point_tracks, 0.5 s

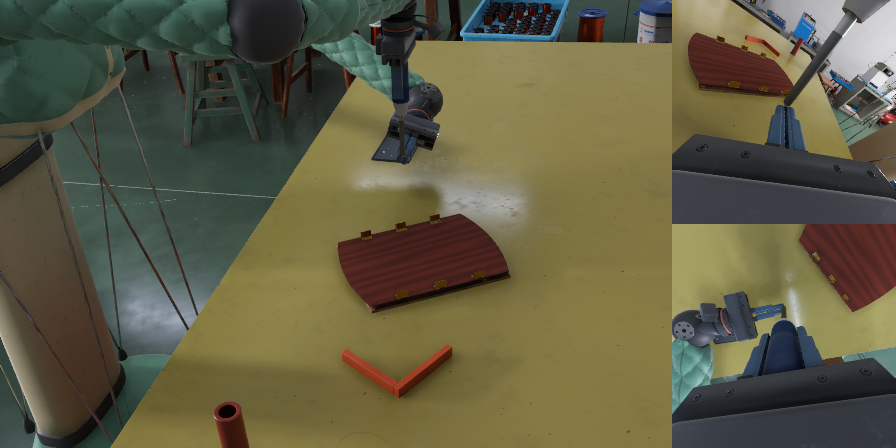R 134 -281 1590, 8 84 54, -28 54 -79, 36. L 147 -148 1692, -31 70 -65, -94 -32 10, 2. Camera 1655, -9 -84 -54
0: (397.5, 31.6, 1.525)
1: (402.3, 82.5, 1.612)
2: (396.6, 93.2, 1.568)
10: (414.8, 122.7, 1.769)
11: (397.0, 154.5, 1.693)
12: (406.3, 157.6, 1.691)

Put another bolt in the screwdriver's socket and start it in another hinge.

0: (397.2, 31.3, 1.527)
1: (402.9, 85.8, 1.597)
2: (397.1, 89.1, 1.585)
10: (414.0, 122.2, 1.769)
11: (399.6, 155.7, 1.692)
12: (408.7, 156.3, 1.687)
